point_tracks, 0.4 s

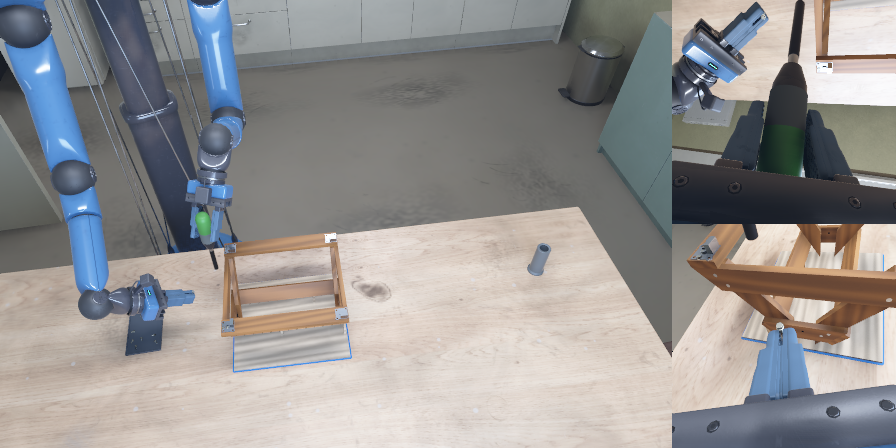R -379 188 1345, 78 2 63, 47 64 -60, 2. L -309 24 1231, -15 98 15, 97 17 -15, 38. Base. Camera 2051, -3 -67 -74
0: (140.4, 299.3, 1.269)
1: (186.3, 293.0, 1.351)
2: (188.9, 299.2, 1.338)
10: (210.0, 182.9, 1.213)
11: (215.6, 235.5, 1.227)
12: (192.6, 231.1, 1.236)
base: (0.000, 0.000, 0.000)

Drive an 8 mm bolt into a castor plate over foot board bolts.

0: (140.1, 299.8, 1.270)
1: (186.2, 293.4, 1.351)
2: (188.5, 299.0, 1.339)
10: (185.3, 200.6, 1.193)
11: (184.9, 253.5, 1.207)
12: (167.1, 247.6, 1.219)
